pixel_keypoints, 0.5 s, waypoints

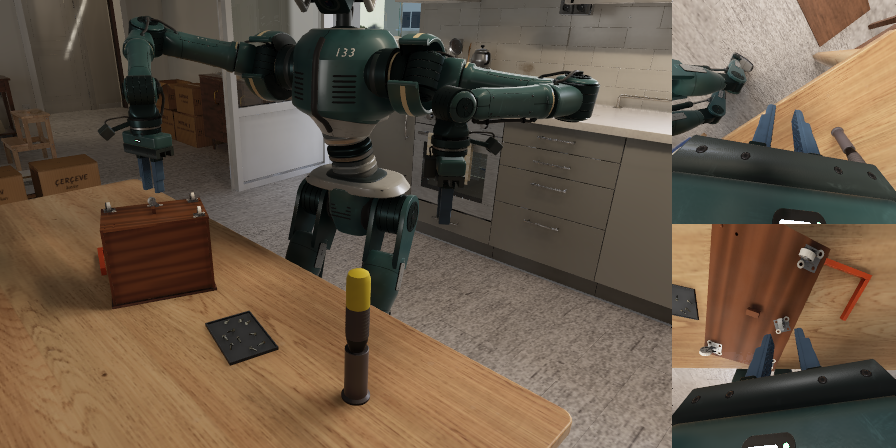R -412 -87 1128, -1 93 38, -84 -21 50, 30. L 207 -18 963, -1 93 38, -9 38 -92, 24. Base. Camera 577, 1 -93 -38

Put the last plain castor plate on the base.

R313381508326460509314455506 L611394500 B500500500
